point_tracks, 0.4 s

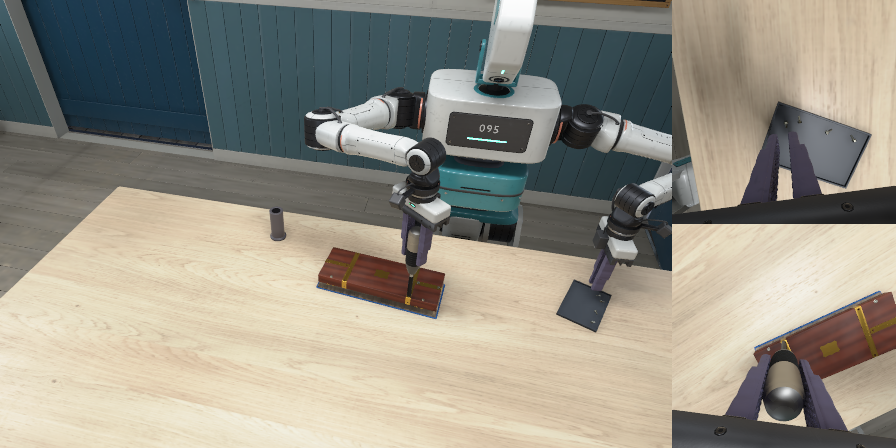R 179 69 1125, 1 78 62, -60 -49 63, 37. L 664 150 1252, 0 78 62, -16 61 -77, 13. Base. Camera 938, 0 -78 -62
0: (418.3, 211.6, 1.050)
1: (422.0, 260.0, 1.107)
2: (404.5, 246.7, 1.143)
10: (612.0, 246.3, 1.177)
11: (597.2, 286.4, 1.239)
12: (593.8, 277.1, 1.265)
base: (0.000, 0.000, 0.000)

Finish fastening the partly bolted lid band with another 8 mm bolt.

0: (417.8, 213.9, 1.054)
1: (415.9, 257.5, 1.123)
2: (409.8, 252.9, 1.135)
10: (611.9, 246.4, 1.177)
11: (597.1, 286.5, 1.239)
12: (593.8, 277.2, 1.265)
